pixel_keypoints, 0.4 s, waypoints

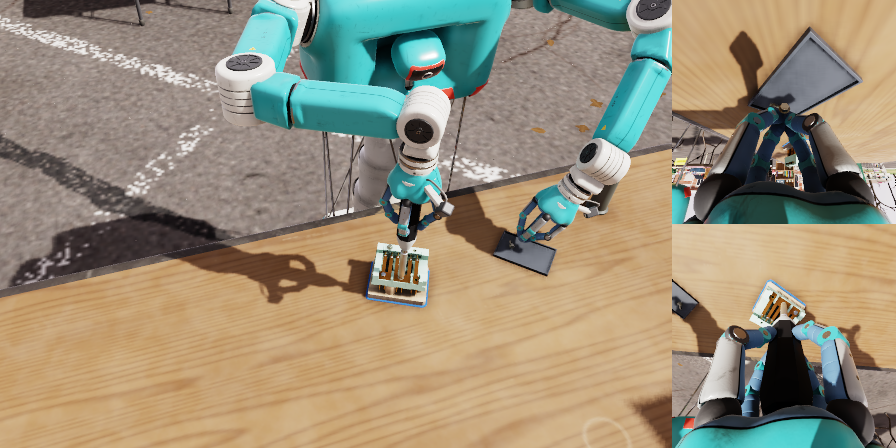R 123 -5 987, -1 69 72, -93 -26 24, 27, tips 0 -20 123, 21 0 123, 0 20 122, -19 0 122. L 389 24 1198, -48 65 59, 71 68 -17, 0, tips 0 4 123, 6 0 123, 0 -5 123, -6 0 123. Base. Camera 922, 1 -69 -72

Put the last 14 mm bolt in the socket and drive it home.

R579412499581495501562489497t501523487i466499477m505468479r530499480 L727456499690522499681508500t500475481i467500471m500532471r533500471 B500500500
